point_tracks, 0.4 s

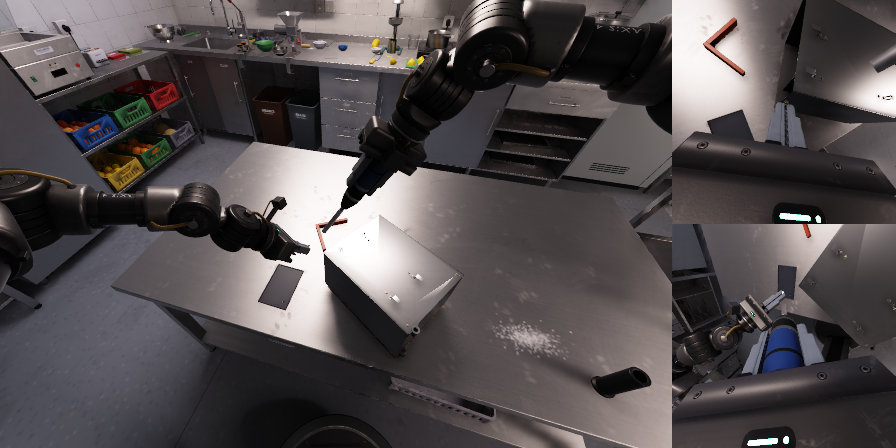R 51 -79 509, -49 59 64, 87 33 36, 37. L -84 66 676, 57 28 78, 63 46 -63, 2. Base. Camera 1519, 0 -68 -73
0: (400.0, 134.9, 0.432)
1: (348.4, 177.9, 0.499)
2: (372.2, 189.0, 0.520)
10: (268.1, 237.4, 0.583)
11: (305.4, 250.2, 0.669)
12: (300.8, 245.9, 0.683)
base: (0.000, 0.000, 0.000)

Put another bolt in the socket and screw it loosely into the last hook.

0: (399.1, 135.7, 0.432)
1: (355.3, 182.2, 0.505)
2: (363.8, 186.2, 0.513)
10: (269.8, 231.2, 0.549)
11: (311.0, 243.0, 0.633)
12: (308.6, 236.5, 0.643)
